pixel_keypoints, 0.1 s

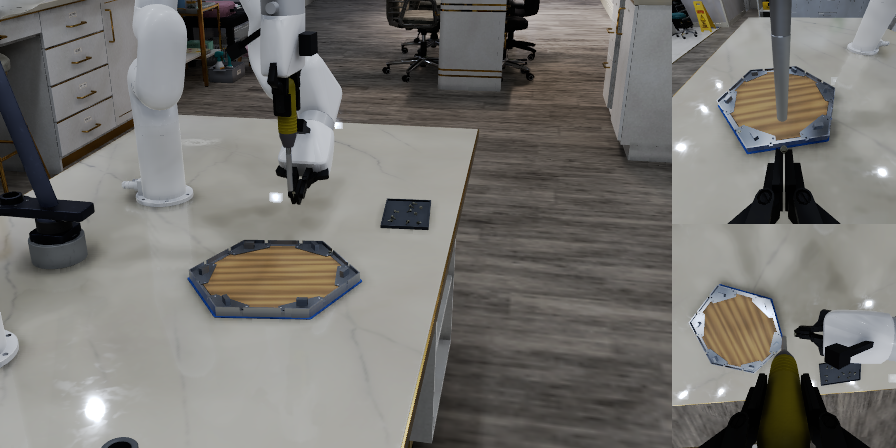R -87 -220 1374, 2 92 40, 32 -38 87, 34. L -74 -65 1498, -19 81 -56, -97 -8 22, 2. Camera 620, -2 -92 -39

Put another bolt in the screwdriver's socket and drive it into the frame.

R449212514450315524453311503 L473380498457449497464450498
